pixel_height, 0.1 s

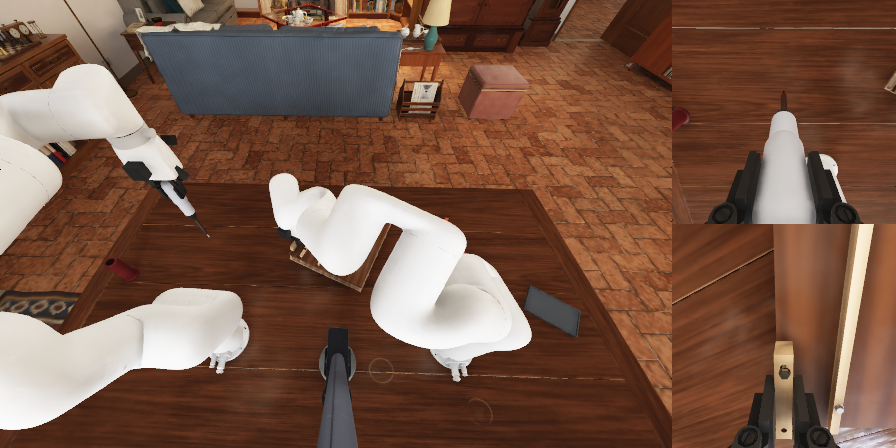R -139 723 464, -1 100 3, 89 2 -45, 11. L -426 462 448, 0 100 0, 100 0 -3, 34. Camera 799, 0 81 59, 100 0 0

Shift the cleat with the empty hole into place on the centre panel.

R295238073499500500489 L170188338500500500466
